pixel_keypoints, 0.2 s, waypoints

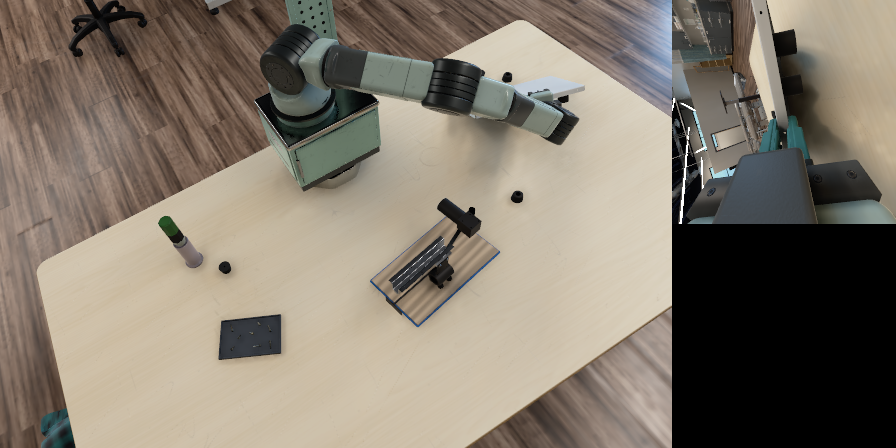R 528 -331 1327, 8 -46 88, 22 87 43, 14. Camera 1084, -13 -54 -83

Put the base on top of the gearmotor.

R704312489691299497692311491
